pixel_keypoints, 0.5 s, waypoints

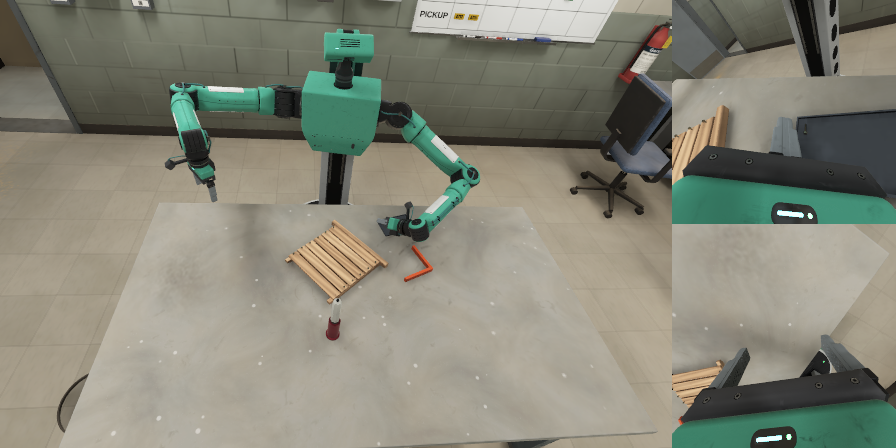R -472 -125 1271, -8 68 73, -65 -59 48, 106. L 194 -13 1528, -63 -18 76, 74 16 65, 0. Base. Camera 1127, 8 -68 -73

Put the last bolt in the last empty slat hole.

R363408500379462500362434500 L568504513548497511546496511 B500500500
